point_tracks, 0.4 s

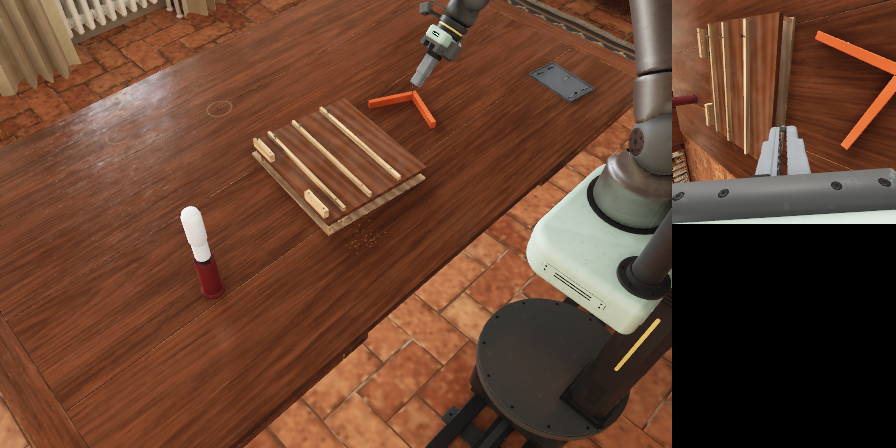R 194 -340 1352, -52 79 32, 49 -4 87, 6. Base. Camera 963, 0 -63 -77
0: (446.5, 33.7, 1.313)
1: (415.0, 78.3, 1.341)
2: (418.9, 80.3, 1.364)
base: (0.000, 0.000, 0.000)

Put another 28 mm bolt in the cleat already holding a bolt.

0: (416.8, 39.1, 1.284)
1: (387.4, 85.8, 1.317)
2: (389.1, 85.7, 1.335)
